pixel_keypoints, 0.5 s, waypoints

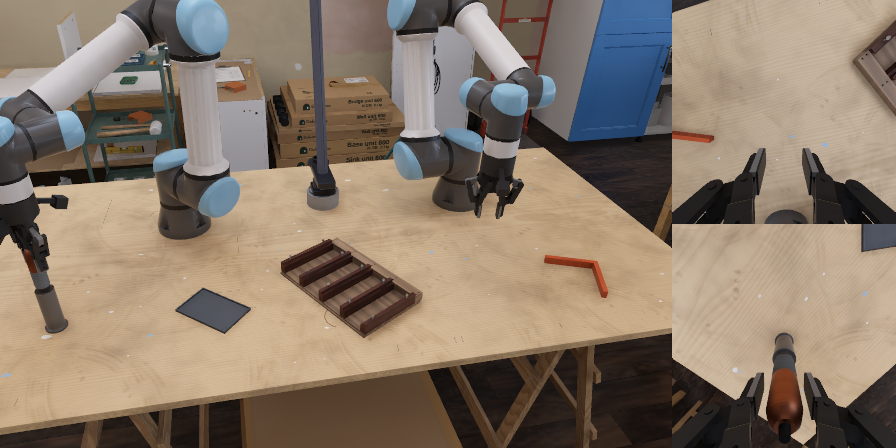R -626 70 1133, -1 84 53, 78 34 -52, 44. L 370 -37 1319, -1 85 53, -100 -4 4, 40. Camera 1615, 1 -85 -53

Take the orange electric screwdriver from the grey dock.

R184481505194547504209564504
